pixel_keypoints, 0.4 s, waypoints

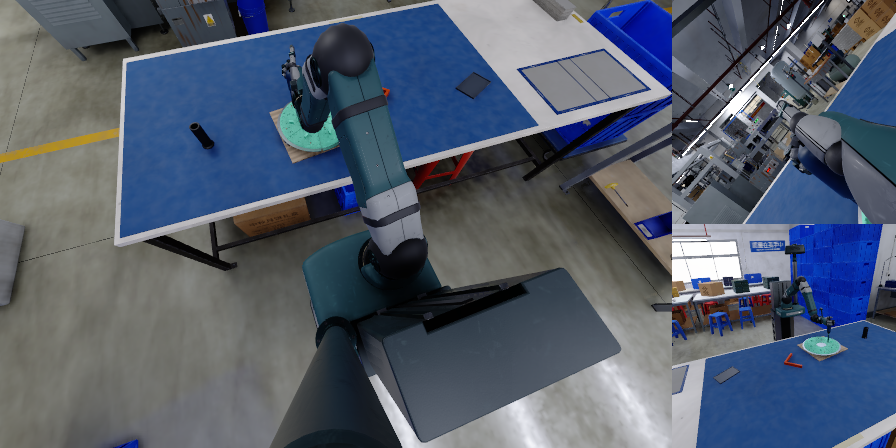R -200 -517 744, -88 -47 11, 48 -81 34, 0, tips 65 95 80, 22 46 78, 5 46 79. Base. Camera 733, 0 -36 -93

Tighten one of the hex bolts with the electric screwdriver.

R470292511439273512442268512t498500500i500499495m500500495 B500500500
